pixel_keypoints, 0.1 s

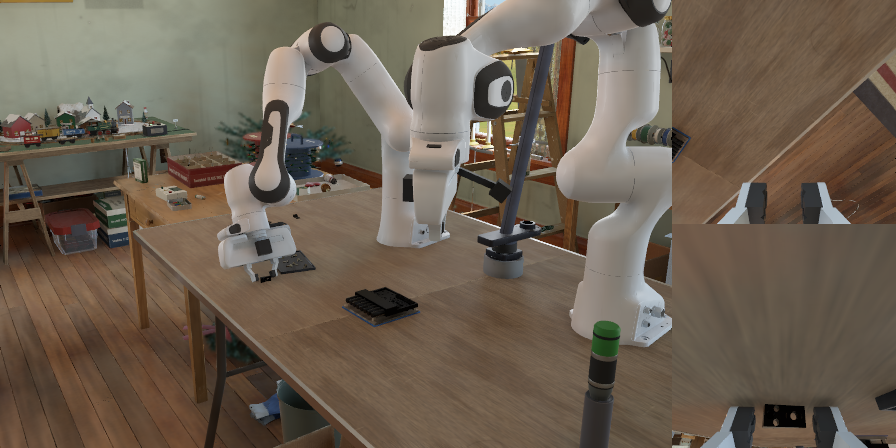R -184 129 1689, 26 96 -12, 85 -17 50, 38. L 157 7 1029, 2 96 29, -28 28 -92, 22. Camera 635, -2 -96 -30

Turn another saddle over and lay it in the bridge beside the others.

R416507500 L602392500
